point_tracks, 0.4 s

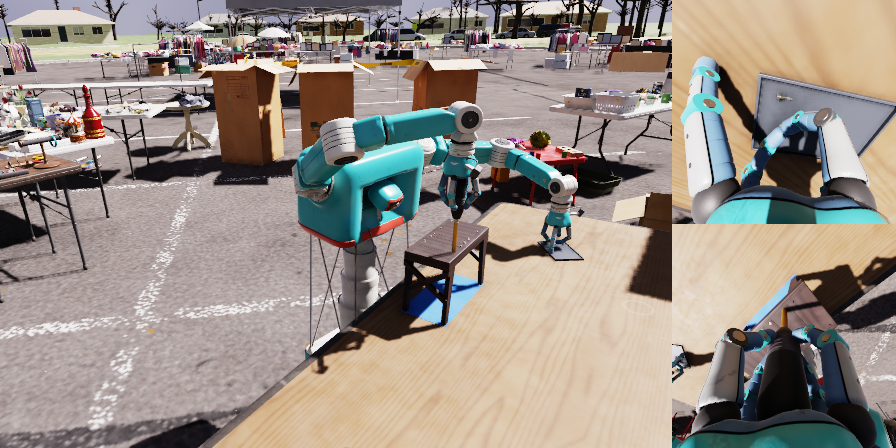R 304 -51 1164, 3 93 37, -81 -20 55, 28, tips 0 -20 122, 21 0 123, 0 21 122, -20 0 122. L 780 70 1660, 4 93 36, 84 16 -51, 0, tips 0 5 111, 83 0 118, 0 -6 110, -85 0 117. Base. Camera 722, -2 -93 -38
0: (460.2, 155.5, 1.119)
1: (465.9, 204.3, 1.151)
2: (447.7, 201.0, 1.177)
3: (0.000, -0.020, 0.122)
4: (0.021, 0.000, 0.123)
5: (0.000, 0.021, 0.122)
6: (-0.020, 0.000, 0.122)
10: (558.3, 211.0, 1.616)
11: (556.9, 243.1, 1.655)
12: (550.8, 242.1, 1.665)
13: (0.000, 0.005, 0.111)
14: (0.083, 0.000, 0.118)
15: (0.000, -0.006, 0.110)
16: (-0.085, 0.000, 0.117)
base: (0.000, 0.000, 0.000)

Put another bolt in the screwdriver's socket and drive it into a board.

0: (460.3, 157.3, 1.120)
1: (462.8, 205.5, 1.156)
2: (450.4, 203.1, 1.174)
3: (0.001, 0.003, 0.108)
4: (-0.013, -0.002, 0.101)
5: (0.004, -0.010, 0.102)
6: (0.011, -0.002, 0.102)
10: (558.0, 213.3, 1.617)
11: (555.8, 245.4, 1.657)
12: (549.8, 244.1, 1.668)
13: (0.000, 0.004, 0.111)
15: (0.000, -0.005, 0.109)
16: (-0.084, 0.000, 0.118)
